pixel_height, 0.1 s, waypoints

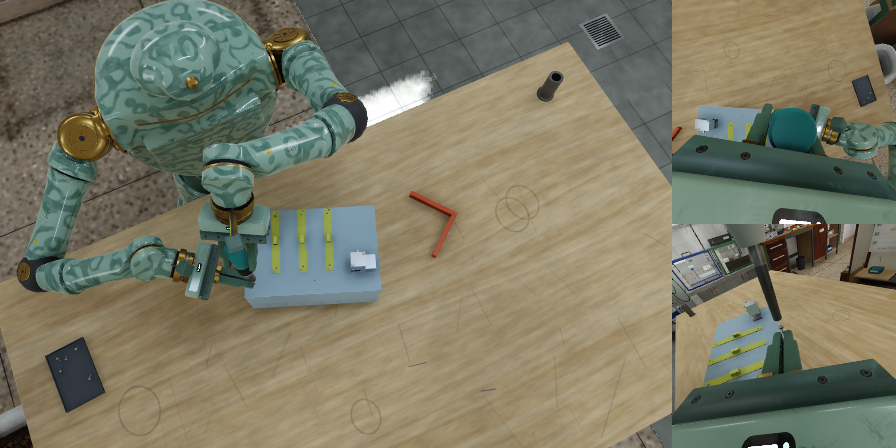R -186 1154 259, 94 29 -17, -17 0 -98, 2. L -173 970 253, -3 88 -47, -100 1 8, 34. Base. Camera 1384, 0 95 32, 100 0 0

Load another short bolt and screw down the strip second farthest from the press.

R248280230501500501502 L239262409500500500467 B500500500
